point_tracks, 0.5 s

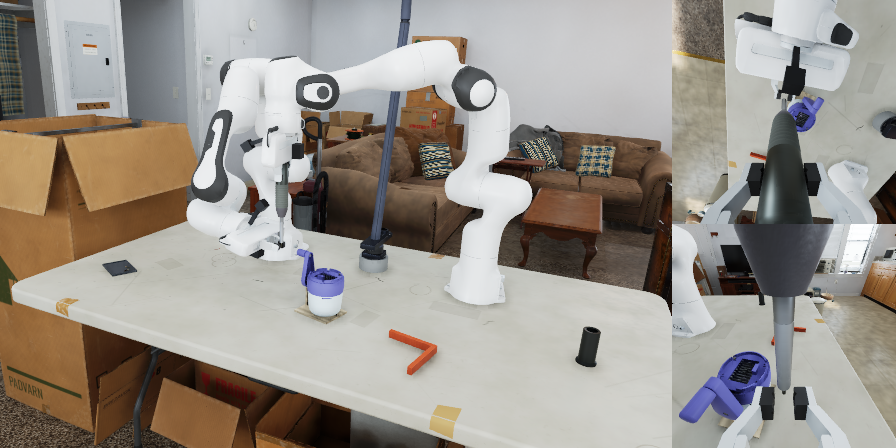R -154 57 1385, 88 32 -34, -42 24 -87, 16. L -137 -125 1326, -4 96 29, 24 -27 93, 33. Camera 662, 4 -96 -28
0: (239.6, 229.6, 1.426)
1: (280.4, 242.5, 1.401)
2: (273.3, 246.3, 1.369)
10: (281.6, 125.8, 1.292)
11: (284.5, 171.8, 1.351)
12: (277.5, 175.6, 1.301)

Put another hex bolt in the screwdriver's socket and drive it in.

10: (294.6, 128.7, 1.292)
11: (296.2, 175.0, 1.346)
12: (291.2, 178.0, 1.308)
